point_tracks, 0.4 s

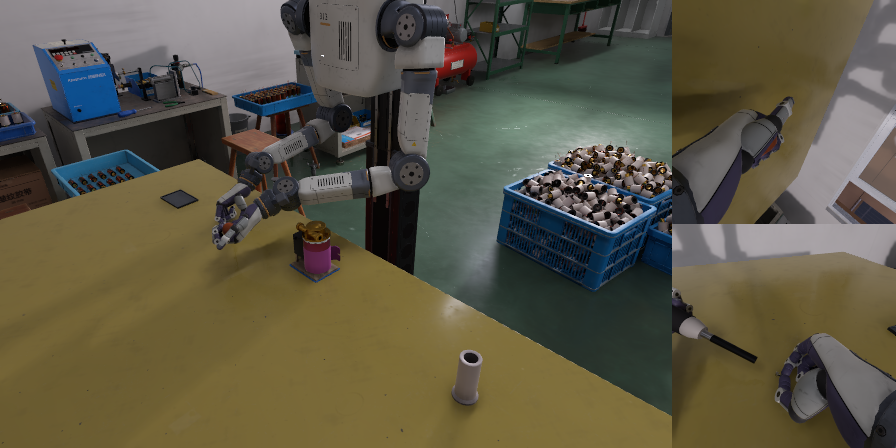R -308 12 1399, 15 98 -12, -97 13 -18, 0, tips 18 42 105, 19 55 107, 6 45 63, -10 43 56, -22 42 51. L -323 1 1163, -96 -13 -26, 13 -99 0, 0, tips 65 -95 80, 22 -50 83, 5 -48 82, -12 -44 79, -30 -52 78. Base. Camera 712, -2 -86 -50
0: (226.8, 188.1, 1.413)
1: (235.3, 226.7, 1.401)
2: (228.5, 227.6, 1.397)
3: (0.018, 0.042, 0.105)
4: (0.019, 0.055, 0.107)
5: (0.006, 0.045, 0.063)
6: (-0.010, 0.043, 0.056)
7: (-0.022, 0.042, 0.051)
10: (253.5, 229.2, 1.194)
11: (205.6, 219.2, 1.163)
12: (204.5, 227.2, 1.163)
13: (0.065, -0.095, 0.080)
14: (0.022, -0.050, 0.083)
15: (0.005, -0.048, 0.082)
16: (-0.012, -0.044, 0.079)
17: (-0.030, -0.052, 0.078)
base: (0.000, 0.000, 0.000)

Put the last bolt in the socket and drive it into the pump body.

0: (226.8, 188.1, 1.413)
1: (235.3, 226.7, 1.401)
2: (228.4, 227.6, 1.397)
3: (0.018, 0.047, 0.102)
4: (0.020, 0.051, 0.105)
7: (-0.021, 0.041, 0.052)
10: (253.4, 229.3, 1.201)
11: (205.7, 219.5, 1.170)
12: (204.7, 227.5, 1.170)
14: (0.022, -0.050, 0.080)
15: (0.005, -0.048, 0.079)
16: (-0.012, -0.045, 0.076)
